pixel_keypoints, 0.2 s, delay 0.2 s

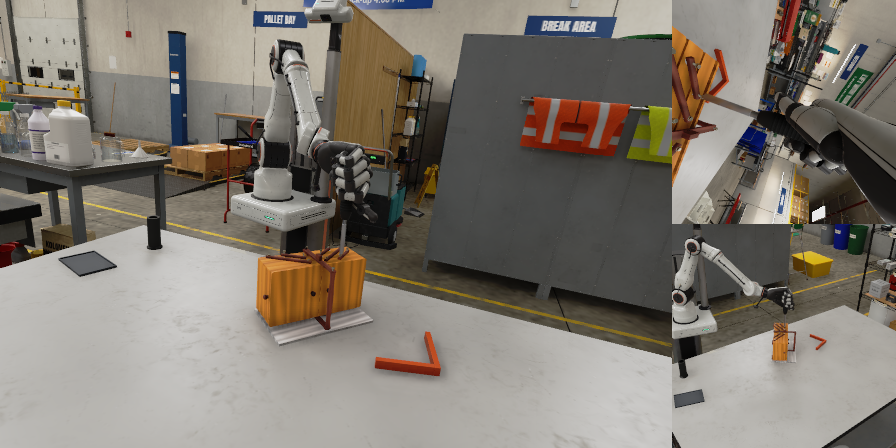R 3 -50 819, -25 56 -79, 97 11 -23, 0, tips 91 136 113, 31 56 105, 8 51 79, -17 53 73, -42 62 70. Base. Camera 503, 10 -95 -30

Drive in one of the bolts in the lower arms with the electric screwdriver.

R513426501495462502507465500t500499500i500502495m500502499r499502498l500501499 B500500500
